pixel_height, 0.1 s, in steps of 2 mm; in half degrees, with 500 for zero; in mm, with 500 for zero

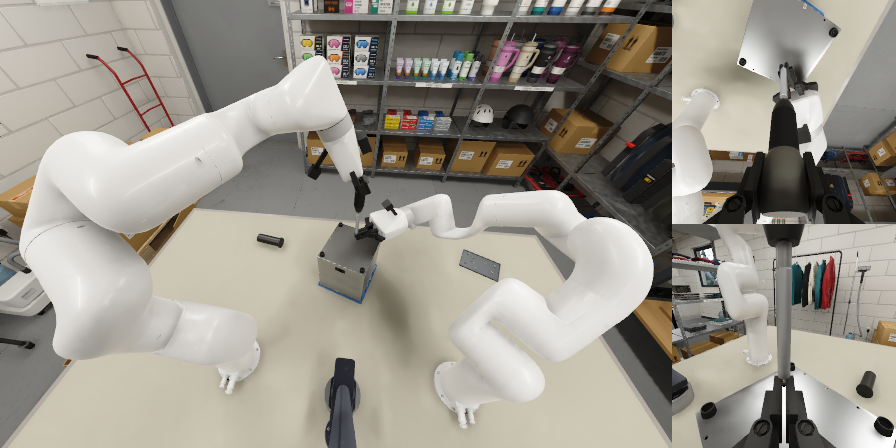R 87 557 481, -92 4 -40, -40 0 92, 3. L 65 348 471, 43 90 2, -3 -1 100, 34. Camera 1568, 0 73 68, 100 0 0

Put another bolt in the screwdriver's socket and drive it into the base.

R361232506500500500510 L360181611500500500486
